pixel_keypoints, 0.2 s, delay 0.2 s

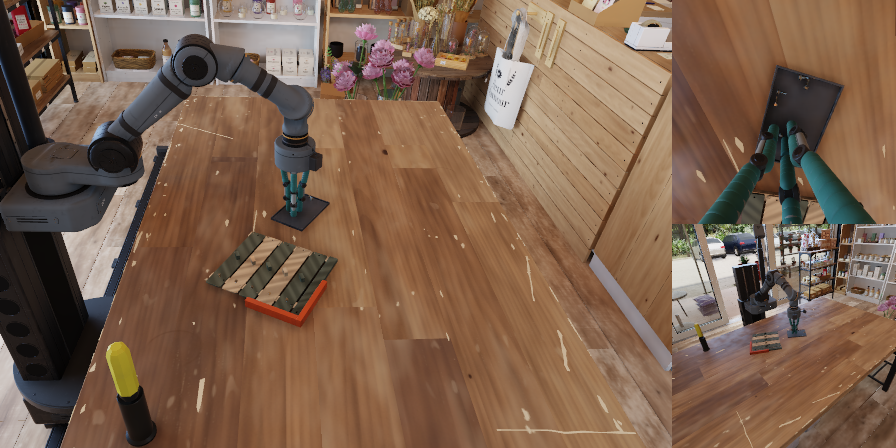R -112 -42 1356, -6 80 60, 86 -26 44, 16. Base. Camera 802, 6 -80 -60

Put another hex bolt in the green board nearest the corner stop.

R458418500452478502462474499 B500500500
